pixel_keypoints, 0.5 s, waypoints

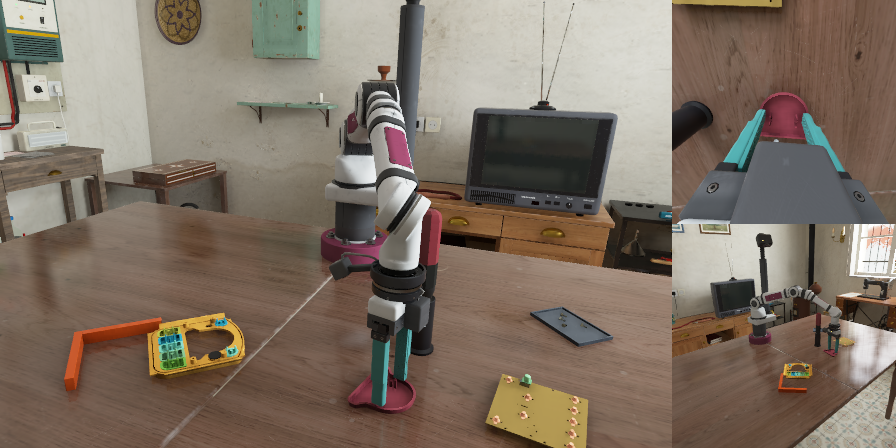R 74 218 620, -2 95 30, -55 24 -80, 54. Camera 416, 2 -95 -30

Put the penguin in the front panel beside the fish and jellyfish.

R558616500562717490543750510
